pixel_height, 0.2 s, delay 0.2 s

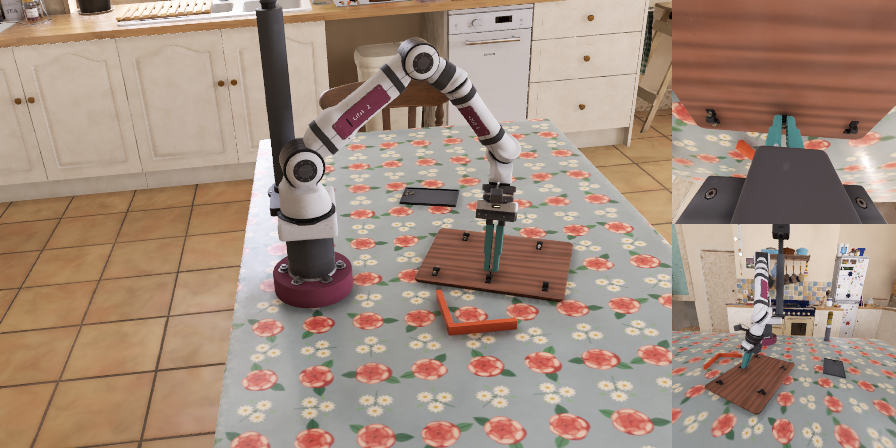R 280 787 1297, -14 92 -36, 93 0 -36, 6. Camera 819, -3 46 89, 100 7 0

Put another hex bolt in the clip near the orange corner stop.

R490266029500500500494
